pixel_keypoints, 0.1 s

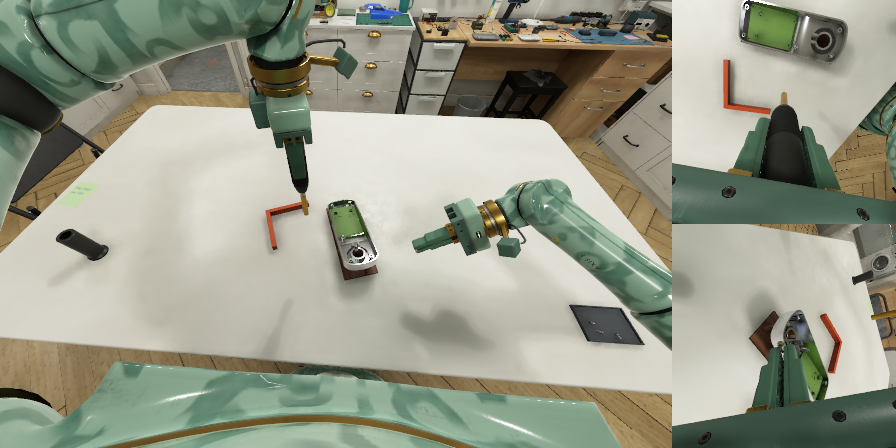R 178 45 476, -82 39 41, -57 -62 -55, 3. L -65 -102 375, -1 56 83, 22 81 -55, 30. Base. Camera 1312, 0 -57 -82

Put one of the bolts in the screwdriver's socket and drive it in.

R619493533563530507558514514 L447294498462418510460398487 B500500500
